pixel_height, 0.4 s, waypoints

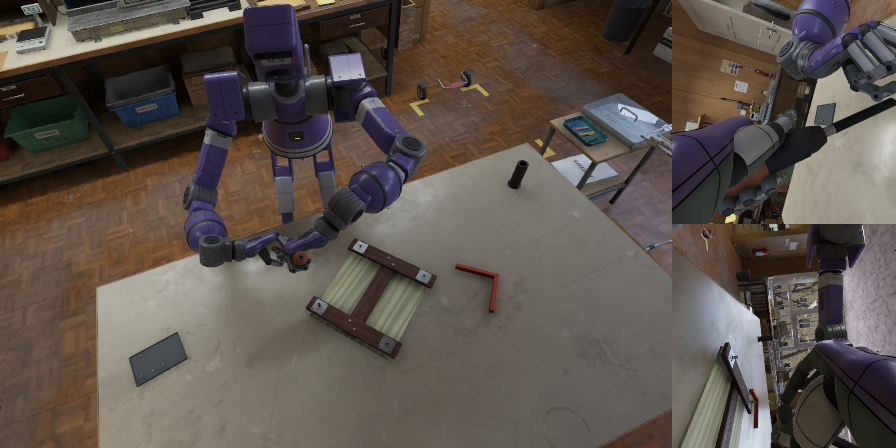R -179 953 613, 75 58 -32, 58 -34 74, 0, tips 18 38 106, 19 54 107, 6 44 64, -10 42 57. L -140 841 481, -12 77 -63, 99 16 1, 0, tips 66 -95 79, 21 -30 73, 5 -26 65, -11 -25 60. Base. Camera 1119, -4 79 61, 100 5 0

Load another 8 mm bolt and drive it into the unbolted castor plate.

R293260168t500502499i501497498m500500500r500499501 L296278279500500500500t499499501i500500496m500497495r500497495 B500500500
